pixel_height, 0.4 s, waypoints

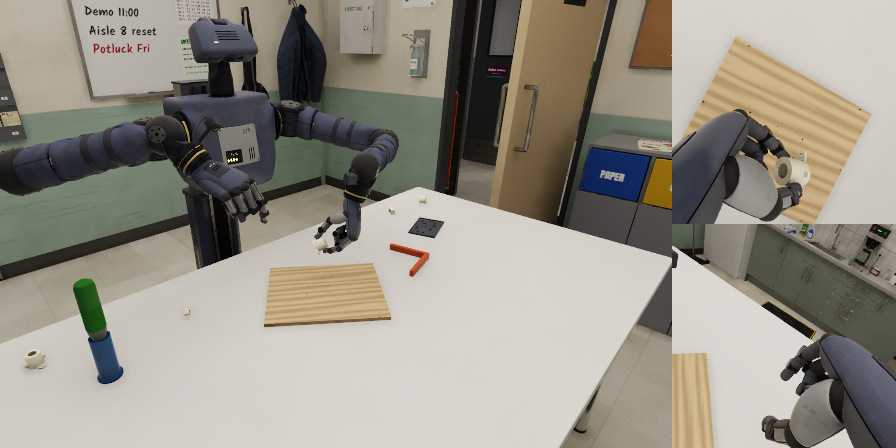R -171 319 755, 29 95 15, 84 -17 -51, 27, tips 15 18 124, 15 76 125, 7 44 74, -10 40 66, -21 39 60. L -35 473 946, -81 59 7, -51 -75 42, 13, tips 15 -28 124, 16 -67 125, 7 -45 63, -10 -43 56, -22 -42 51. Camera 624, 0 41 91, 100 0 0

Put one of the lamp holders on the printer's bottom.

R206227296479454523499i500500500m500500500r500500500l500500499 L332250121497527449487t501490497i501510497m500500501r500500500l501501500
